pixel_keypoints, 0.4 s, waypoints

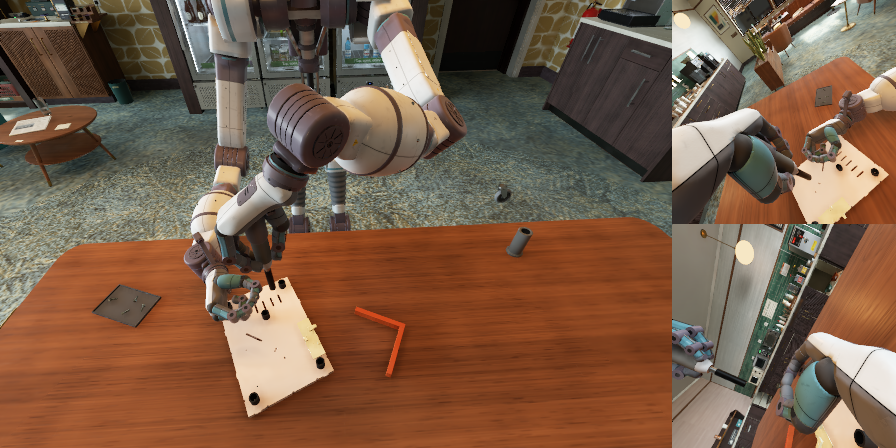R -173 171 676, 96 1 -27, -19 72 -67, 0, tips 25 50 133, 28 67 135, 9 55 79. L -128 57 536, 10 74 67, 94 -29 17, 18, tips 22 -38 152, 34 -79 154, 9 -74 154. Base. Camera 1487, -2 -73 -68

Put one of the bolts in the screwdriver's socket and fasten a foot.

R390601471438599464435612463t501508496i501492495m500500500 L406466499434542497421548502t505468488i496525490m500507497 B500500500
